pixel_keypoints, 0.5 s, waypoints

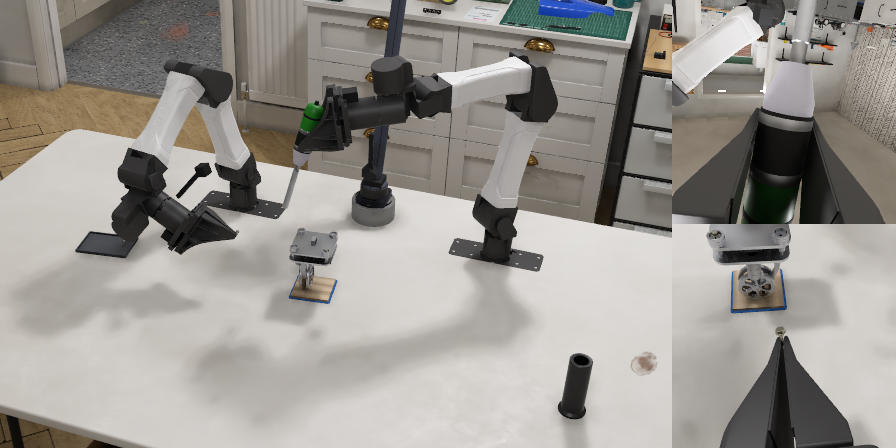R -209 19 1899, 81 59 4, -19 33 -92, 2. L -60 -150 1785, -99 14 4, 3 47 -88, 36. Camera 1150, 2 -85 -53

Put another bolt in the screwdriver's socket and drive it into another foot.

R371459496429487488426492492 L511363492449384506452370500
